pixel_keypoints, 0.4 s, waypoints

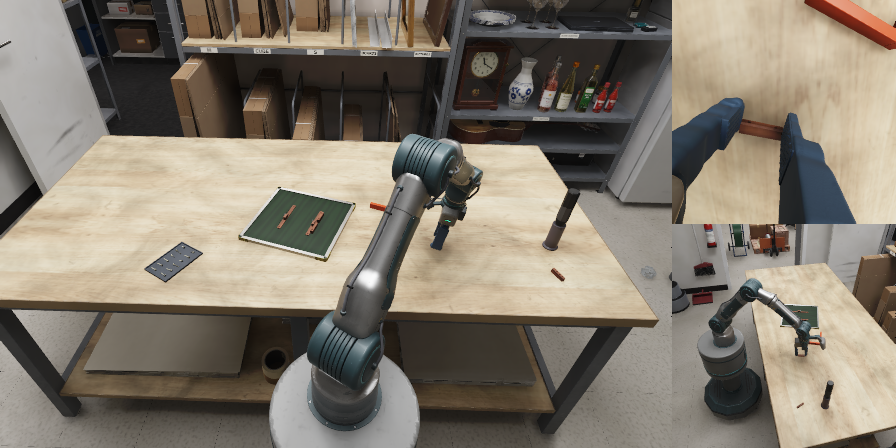R 332 35 1354, -11 68 73, 33 -66 67, 45. Base. Camera 926, 1 -77 -63

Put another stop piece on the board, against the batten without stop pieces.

R625482495601522500604506495 B500500500
